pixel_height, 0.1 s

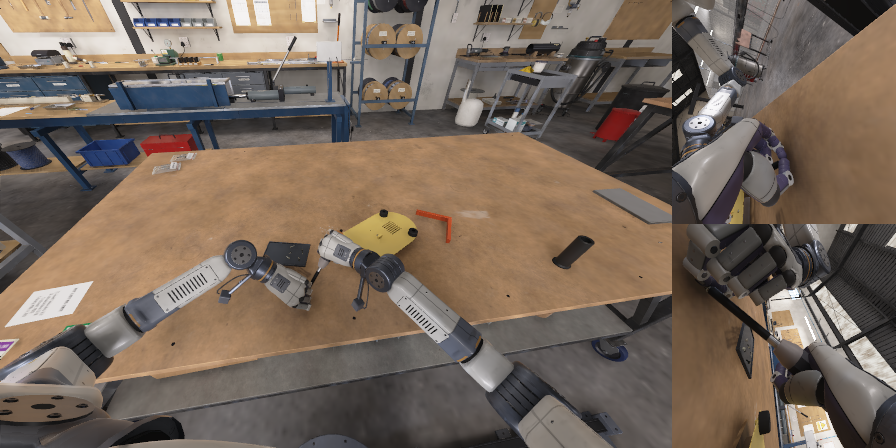R -29 508 467, -23 56 80, -89 -45 5, 0, tips 35 64 103, 20 38 68, 5 37 68, -10 33 63, -22 31 61. L -89 582 331, 37 87 33, -73 5 68, 0, tips 18 -41 106, 19 -53 107, 7 -45 63, -10 -43 56, -22 -41 51. Base. Head 12 42. Camera 582, 0 67 74, 100 0 0

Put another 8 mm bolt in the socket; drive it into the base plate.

R324247068499500500500t500501499i501509490m500509490r499510489l500508487 L304297001500500500501t501495497i500504498m500500501r500500500l501500501 B500500500 E500500
